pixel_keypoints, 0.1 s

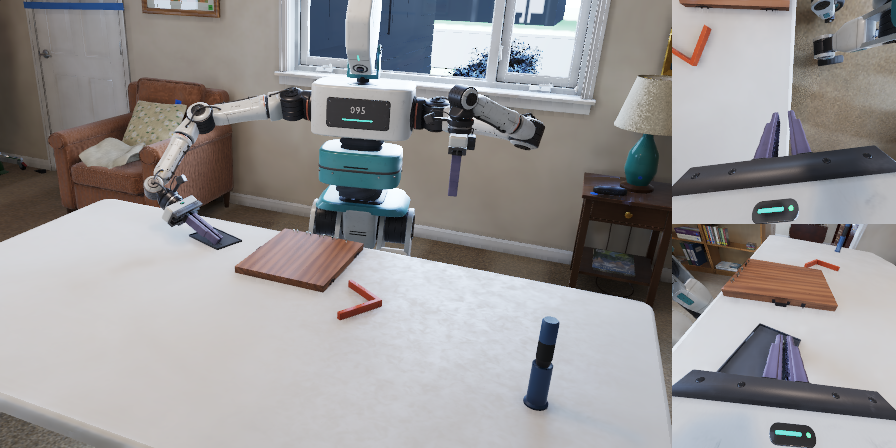R -368 46 1859, 78 61 -13, -40 33 -85, 6. L 326 -94 1686, -3 93 37, 21 -36 91, 16. Base. Camera 767, 3 -93 -37

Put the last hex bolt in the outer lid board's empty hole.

R351484499382517497379521502 L620386500 B500500500
